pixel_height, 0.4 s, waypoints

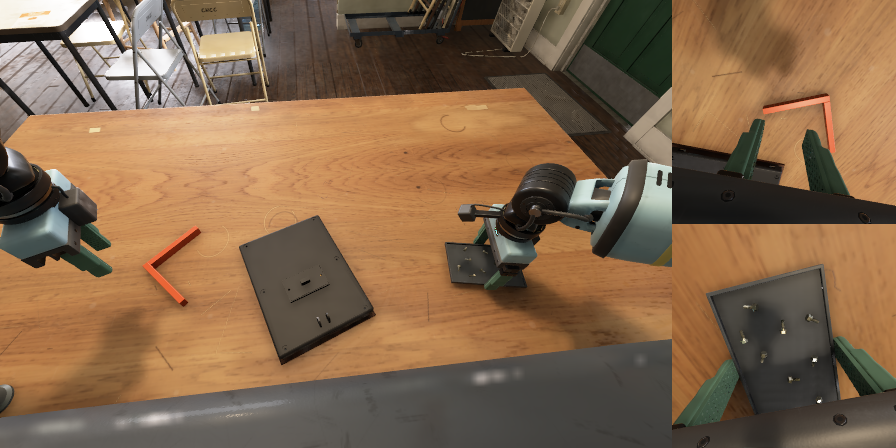R 312 529 285, 1 100 -1, 8 1 100, 96. L -353 372 211, 0 100 0, -45 0 89, 40. Base. Head -6 54. Camera 555, 0 81 59, 100 0 0

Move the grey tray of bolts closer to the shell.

R483263017500500501490 L098255182 B500500500
